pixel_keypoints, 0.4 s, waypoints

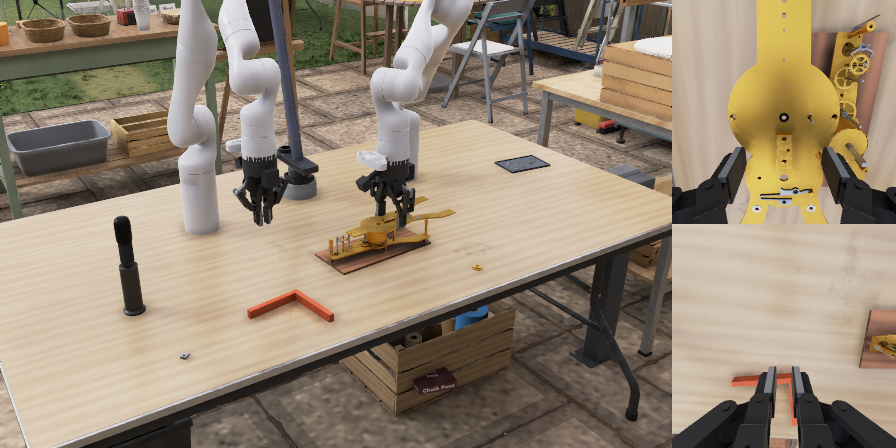R -163 -23 1655, 1 90 44, 82 -26 52, 14. L 129 -22 1742, 1 90 44, -58 -36 74, 68. Camera 876, -1 -90 -44

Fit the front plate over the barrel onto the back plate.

R424408500 L536399532525461528545477534
